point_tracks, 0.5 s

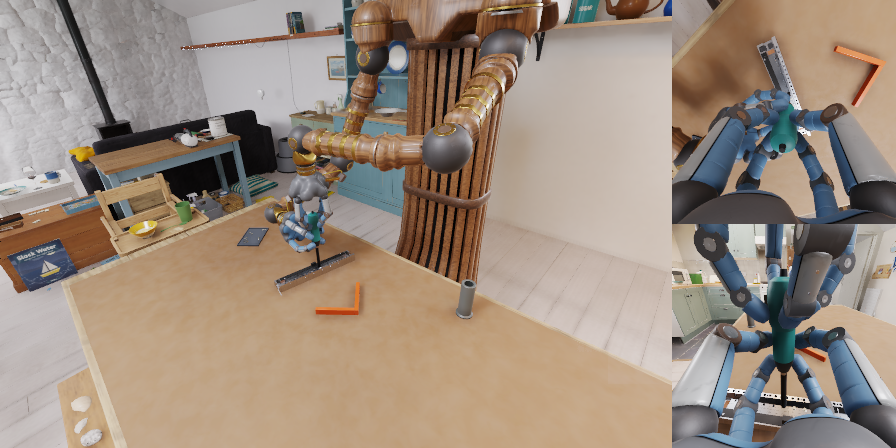R -70 51 1133, 64 33 -70, -49 87 -3, 35, tips 0 -30 177, 28 2 177, 2 24 177, -25 -2 177. L -74 -9 1101, 8 83 55, 82 25 -51, 28, tips 0 24 178, 23 0 179, 0 -24 178, -25 1 177. Base. Camera 737, -7 -87 -49
0: (295.6, 226.0, 1.217)
1: (318.6, 230.7, 1.134)
2: (310.9, 244.6, 1.132)
3: (0.000, -0.030, 0.177)
4: (0.028, 0.002, 0.177)
5: (0.002, 0.024, 0.177)
6: (-0.025, -0.002, 0.177)
10: (308.3, 188.5, 1.036)
11: (318.6, 222.1, 1.089)
12: (307.3, 218.5, 1.114)
13: (0.000, 0.024, 0.178)
14: (0.023, 0.000, 0.179)
15: (0.000, -0.024, 0.178)
16: (-0.025, 0.001, 0.177)
base: (0.000, 0.000, 0.000)

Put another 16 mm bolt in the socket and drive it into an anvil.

0: (295.4, 226.4, 1.220)
1: (317.3, 233.2, 1.137)
2: (311.5, 243.3, 1.136)
3: (0.000, -0.002, 0.160)
4: (-0.010, -0.008, 0.152)
5: (-0.008, -0.014, 0.149)
6: (0.016, 0.008, 0.147)
10: (308.2, 189.3, 1.036)
11: (316.8, 222.3, 1.093)
12: (309.0, 219.8, 1.110)
13: (0.003, -0.007, 0.158)
14: (-0.016, -0.001, 0.150)
15: (-0.002, 0.020, 0.144)
16: (0.016, 0.000, 0.147)
